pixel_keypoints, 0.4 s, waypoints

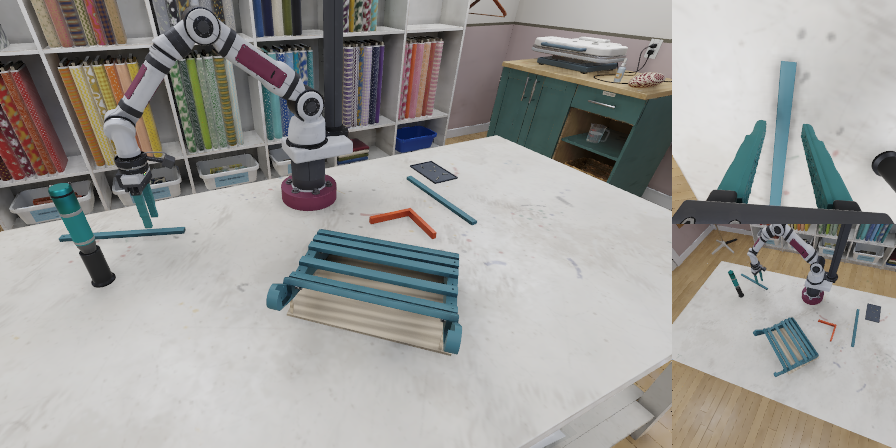R -480 -15 934, -1 83 56, 12 55 -82, 40. Camera 564, 0 -83 -56

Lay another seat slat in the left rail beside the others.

R303427501321481501314499501
